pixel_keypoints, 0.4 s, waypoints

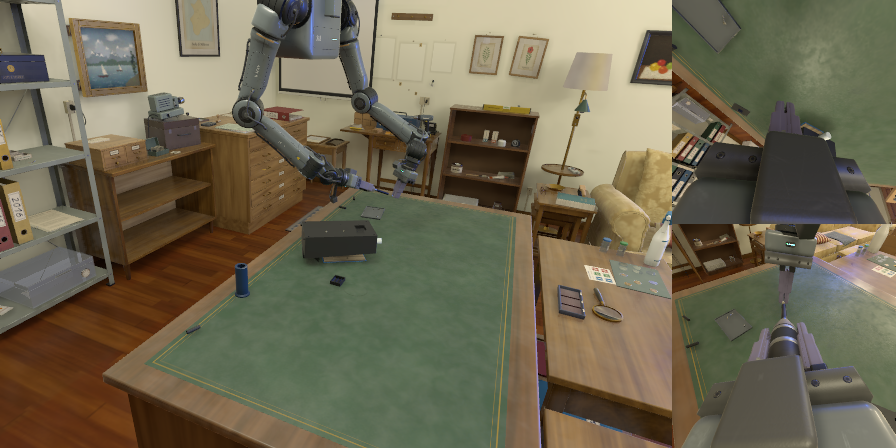R 121 -152 1667, 76 18 63, 60 20 -78, 37. L 259 -126 1778, -35 87 34, 49 48 -73, 2. Base. Camera 750, 5 -92 -40

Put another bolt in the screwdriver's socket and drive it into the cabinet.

R507432500525441497532444503 L567414492556454494555452489 B500500500
